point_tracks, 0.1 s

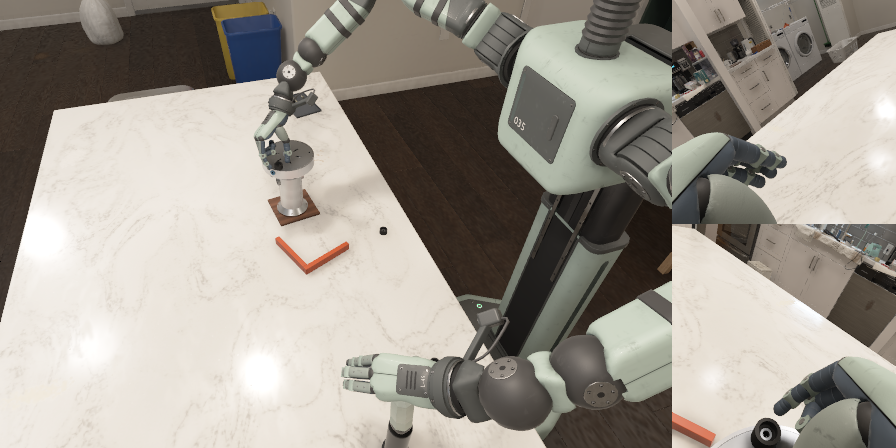R -138 -147 1089, 23 90 37, -85 37 -37, 21, tips 13 15 104, 13 62 106, 5 36 62, -8 34 55. L 66 201 630, -12 33 94, 98 17 7, 81, tips 13 9 104, 18 -86 105, 4 -88 105, -10 -88 102. Base. Camera 1613, -1 -71 -70
0: (261.7, 110.6, 1.045)
1: (284.4, 158.1, 1.097)
2: (268.6, 163.7, 1.082)
3: (0.013, 0.015, 0.104)
4: (0.013, 0.062, 0.106)
5: (0.005, 0.036, 0.062)
6: (-0.008, 0.034, 0.055)
10: (407.1, 367.2, 0.518)
11: (419.4, 375.7, 0.634)
12: (347.5, 365.2, 0.627)
13: (0.013, 0.009, 0.104)
14: (0.018, -0.086, 0.105)
15: (0.004, -0.088, 0.105)
16: (-0.010, -0.088, 0.102)
base: (0.000, 0.000, 0.000)

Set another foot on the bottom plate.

0: (263.2, 102.4, 1.030)
1: (286.9, 150.6, 1.083)
2: (270.2, 156.7, 1.066)
3: (0.013, 0.014, 0.104)
4: (0.013, 0.064, 0.106)
5: (0.005, 0.037, 0.061)
10: (407.3, 367.3, 0.518)
11: (419.5, 375.7, 0.633)
12: (347.6, 365.1, 0.626)
13: (0.013, 0.010, 0.103)
14: (0.018, -0.088, 0.105)
